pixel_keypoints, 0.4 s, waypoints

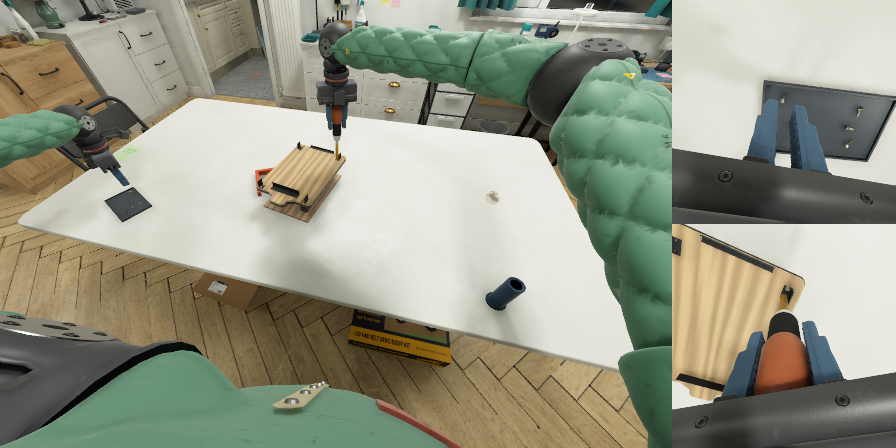R 3 -315 768, 1 66 75, 98 -15 12, 34. L -732 -149 835, -1 65 76, 70 55 -46, 13. Camera 597, 0 -65 -76

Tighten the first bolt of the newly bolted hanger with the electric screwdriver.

R499286497497348500503348494 L264388502290437502287431502
